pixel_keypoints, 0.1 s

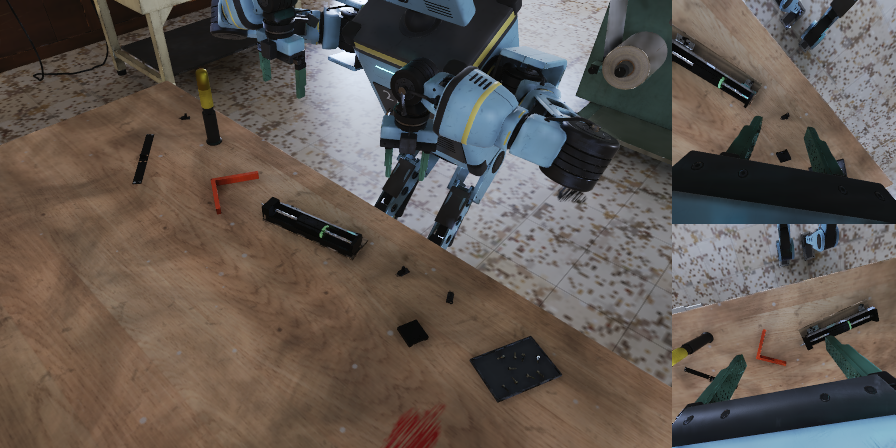R -125 -334 1193, 0 73 68, 72 48 -51, 110. L 146 -110 1062, 1 73 68, 98 12 -13, 59. Base. Camera 879, 1 -73 -68

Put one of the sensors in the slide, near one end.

R443215500 L573383514583453519551454508
